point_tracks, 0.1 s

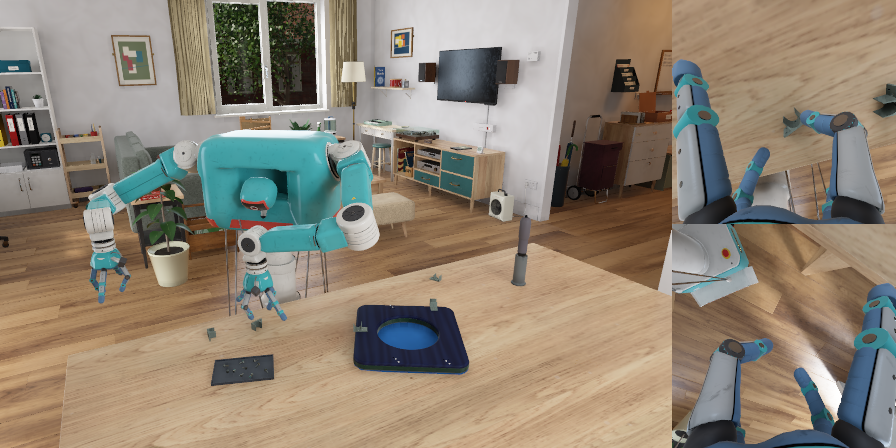R -661 192 1360, 2 95 32, -99 7 -15, 37, tips 0 -25 123, 96 0 109, 0 26 123, -94 0 111. L -215 247 1305, 2 95 32, -62 26 -74, 52, tips 0 32 123, 96 0 109, 0 -33 123, -92 0 112. Base. Camera 703, -2 -95 -32
0: (104.0, 250.2, 1.321)
1: (121.5, 287.0, 1.364)
2: (101.0, 288.7, 1.355)
3: (0.000, -0.025, 0.123)
4: (0.096, 0.000, 0.109)
5: (0.000, 0.026, 0.123)
6: (-0.094, 0.000, 0.111)
10: (256.0, 271.3, 1.267)
11: (249.6, 315.1, 1.279)
12: (268.5, 305.0, 1.332)
13: (0.000, 0.032, 0.123)
14: (0.096, 0.000, 0.109)
15: (0.000, -0.033, 0.123)
16: (-0.092, 0.000, 0.112)
base: (0.000, 0.000, 0.000)

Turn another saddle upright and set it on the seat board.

0: (104.0, 250.2, 1.321)
1: (121.6, 287.0, 1.364)
2: (101.0, 288.7, 1.355)
5: (0.000, 0.025, 0.123)
6: (-0.096, 0.000, 0.108)
10: (256.0, 273.0, 1.267)
11: (248.1, 316.0, 1.283)
12: (267.2, 305.9, 1.335)
14: (0.096, 0.000, 0.108)
16: (-0.096, 0.000, 0.108)
